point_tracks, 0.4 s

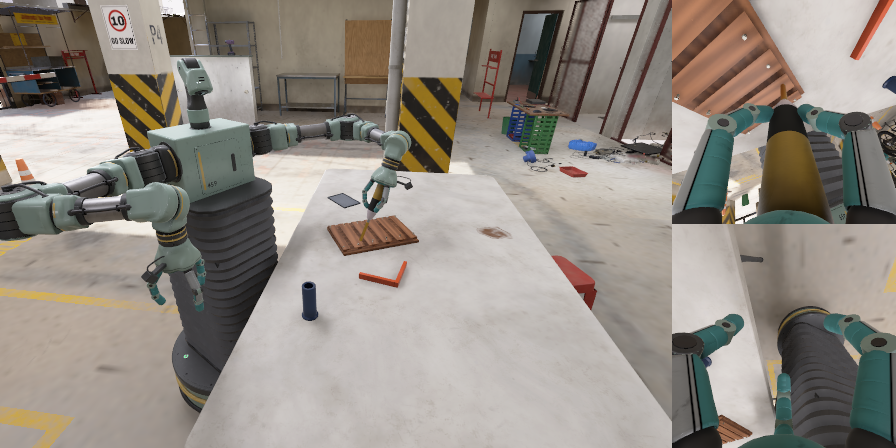R -352 167 827, 0 88 47, -73 -32 60, 96, tips 0 -56 147, 48 28 147, -49 28 147. L 139 -62 1277, -32 91 24, 28 34 -90, 30, tips 0 25 146, 18 -11 146, -20 -12 146. Base. Camera 702, 0 -88 -47
0: (175.5, 250.6, 0.771)
1: (198.5, 304.8, 0.793)
2: (174.9, 283.1, 0.862)
3: (0.000, -0.056, 0.147)
4: (0.048, 0.028, 0.147)
5: (-0.049, 0.028, 0.147)
10: (384.7, 174.9, 1.248)
11: (375.6, 208.1, 1.255)
12: (370.5, 204.1, 1.300)
13: (0.000, 0.025, 0.146)
14: (0.018, -0.011, 0.146)
15: (-0.020, -0.012, 0.146)
base: (0.000, 0.000, 0.000)

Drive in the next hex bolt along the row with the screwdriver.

0: (175.1, 250.9, 0.770)
1: (198.5, 304.9, 0.792)
2: (174.9, 283.2, 0.862)
4: (0.049, 0.028, 0.147)
10: (374.7, 169.2, 1.219)
11: (372.7, 203.4, 1.249)
12: (369.4, 200.2, 1.280)
13: (0.000, -0.007, 0.127)
14: (-0.019, 0.012, 0.114)
15: (0.018, 0.011, 0.115)
